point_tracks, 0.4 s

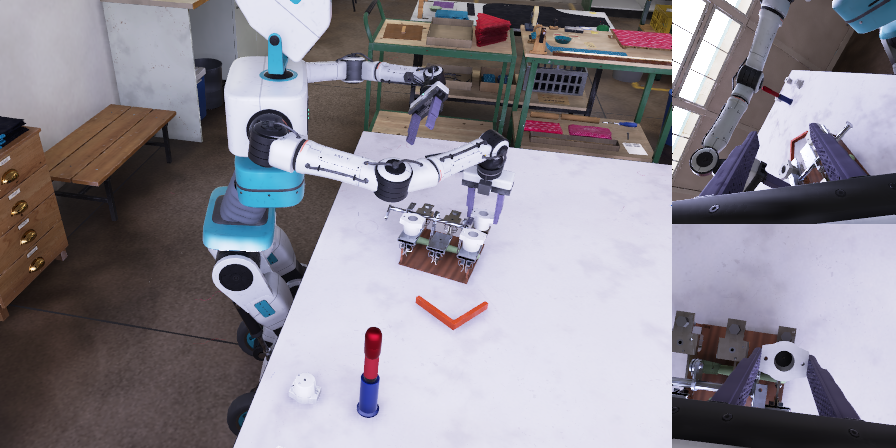R 416 -25 1717, 8 68 73, 91 25 -34, 63. L 241 -263 1740, -26 74 -61, -55 41 73, 74. Base. Camera 1041, 2 -83 -55
0: (486.4, 183.5, 1.629)
1: (467.7, 210.7, 1.731)
2: (496.8, 218.0, 1.703)
10: (426.4, 105.0, 1.814)
11: (408.7, 139.6, 1.775)
12: (430.1, 122.5, 1.706)
base: (0.000, 0.000, 0.000)

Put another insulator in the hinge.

0: (486.3, 183.8, 1.630)
1: (465.1, 210.4, 1.734)
2: (499.4, 219.0, 1.701)
10: (426.5, 105.0, 1.814)
11: (408.8, 139.6, 1.775)
12: (430.2, 122.6, 1.706)
